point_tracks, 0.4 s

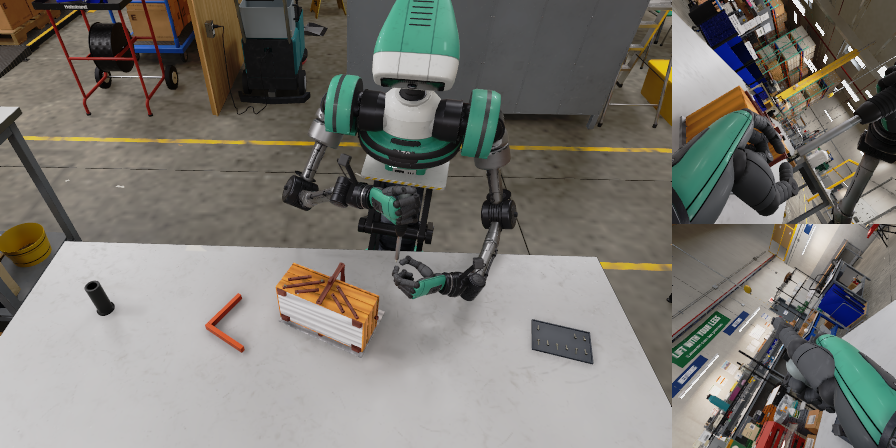R 210 -71 1020, 97 -23 -8, 8 62 -78, 0, tips 67 95 79, 22 33 72, 5 30 62, -11 29 60, -28 38 70. L 155 103 1175, -79 -56 24, 56 -51 65, 5, tips 18 -33 106, 18 -61 107, 6 -44 71, -10 -40 63, -21 -39 57. Base. Camera 1053, -1 -73 -69
0: (375.8, 204.0, 1.030)
1: (426.5, 189.3, 1.028)
2: (428.6, 194.3, 1.013)
3: (0.067, 0.095, 0.079)
4: (0.022, 0.033, 0.072)
5: (0.005, 0.030, 0.062)
6: (-0.011, 0.029, 0.060)
7: (-0.028, 0.038, 0.070)
10: (433.3, 289.9, 1.145)
11: (396.7, 259.9, 1.183)
12: (392.3, 265.2, 1.167)
13: (0.018, -0.033, 0.106)
14: (0.018, -0.061, 0.107)
15: (0.006, -0.044, 0.071)
16: (-0.010, -0.040, 0.063)
17: (-0.021, -0.039, 0.057)
base: (0.000, 0.000, 0.000)

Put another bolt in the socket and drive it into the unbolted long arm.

0: (364.9, 211.6, 0.997)
1: (417.2, 196.7, 0.996)
2: (419.3, 202.0, 0.980)
3: (0.064, 0.096, 0.080)
4: (0.022, 0.035, 0.065)
5: (0.005, 0.033, 0.058)
6: (-0.011, 0.031, 0.056)
7: (-0.028, 0.039, 0.066)
10: (447.6, 302.3, 1.104)
11: (403.7, 281.4, 1.154)
12: (400.1, 287.9, 1.138)
15: (0.006, -0.044, 0.074)
16: (-0.010, -0.040, 0.066)
17: (-0.021, -0.039, 0.059)
